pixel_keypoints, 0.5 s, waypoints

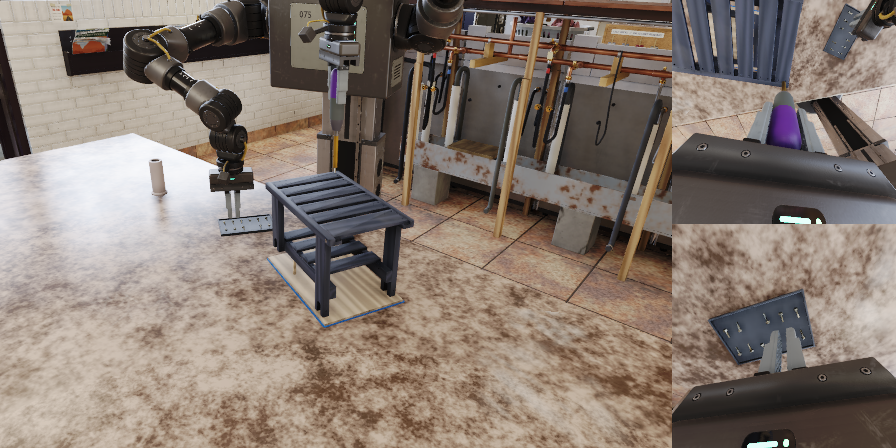R -275 -30 1357, -3 90 44, -97 8 -22, 9. L 2 -285 1129, -4 90 44, -42 -42 81, 33. Base. Camera 624, 3 -90 -44

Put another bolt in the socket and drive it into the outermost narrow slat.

R395419500405481501390483500 L502226502498309490502312513 B500500500
